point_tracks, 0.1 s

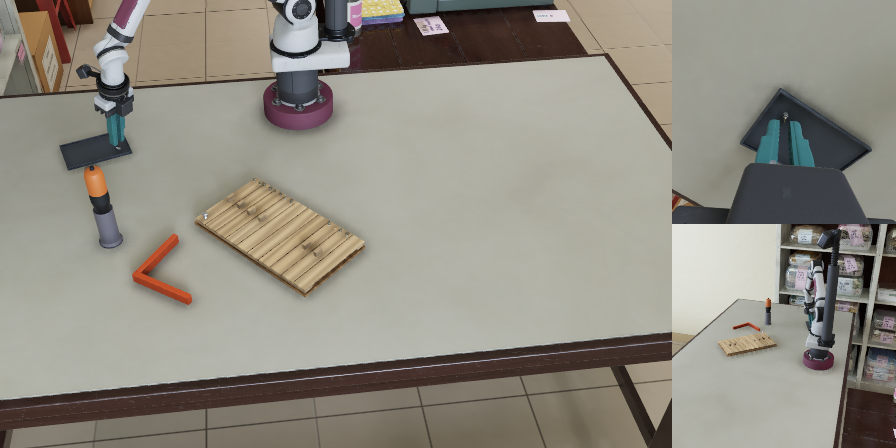R -504 -198 1843, -16 64 75, -57 57 -60, 9. Camera 1130, -1 -74 -67
0: (113.1, 97.3, 1.753)
1: (120.6, 133.6, 1.852)
2: (111.2, 140.0, 1.834)

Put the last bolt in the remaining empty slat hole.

0: (121.9, 102.8, 1.744)
1: (123.1, 134.5, 1.848)
2: (113.8, 140.9, 1.830)
